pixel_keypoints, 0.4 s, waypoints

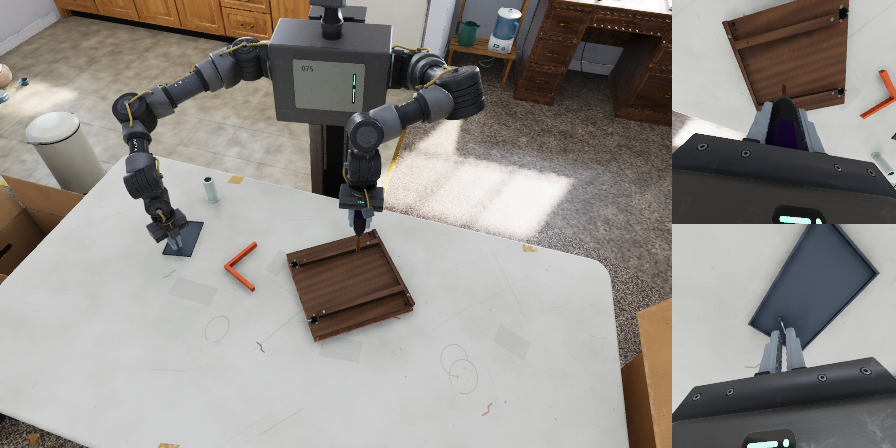R -521 66 1422, -1 65 76, 73 -52 45, 8. L 64 -4 1176, -1 65 76, -99 -9 7, 33. Base. Camera 1166, 1 -65 -76

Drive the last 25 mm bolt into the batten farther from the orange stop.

R330493500336533499345524502 L481411517479459515485460517 B500500500
